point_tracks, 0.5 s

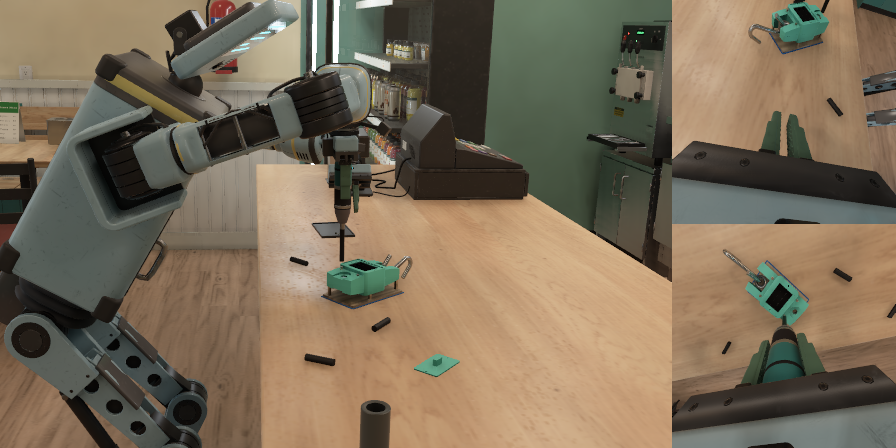R 17 -70 1601, 1 97 25, 10 25 -96, 36. L 41 -44 1957, 5 86 -51, -100 0 -9, 10. Base. Camera 578, 2 -97 -26
0: (342.8, 133.6, 1.571)
1: (341.7, 187.4, 1.628)
2: (344.6, 192.9, 1.574)
10: (348.2, 168.0, 2.018)
11: (345.2, 206.2, 1.955)
12: (356.7, 206.1, 1.958)
base: (0.000, 0.000, 0.000)

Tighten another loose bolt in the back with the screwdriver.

0: (342.8, 139.4, 1.575)
1: (342.6, 194.6, 1.615)
2: (343.6, 196.6, 1.596)
10: (348.1, 168.0, 2.017)
11: (345.1, 206.1, 1.955)
12: (356.6, 206.1, 1.958)
